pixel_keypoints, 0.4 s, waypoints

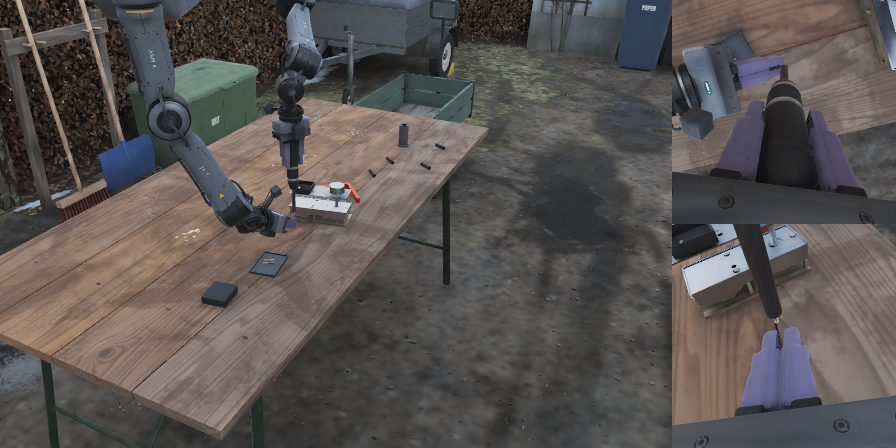R -131 -6 1831, 52 6 85, 81 28 -52, 4. L -122 -177 1752, 0 88 48, 81 -28 51, 33. Base. Camera 975, 0 -88 -48

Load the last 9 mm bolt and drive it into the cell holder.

R431492456447512461461510457 L459330515466390507460393515 B500500500
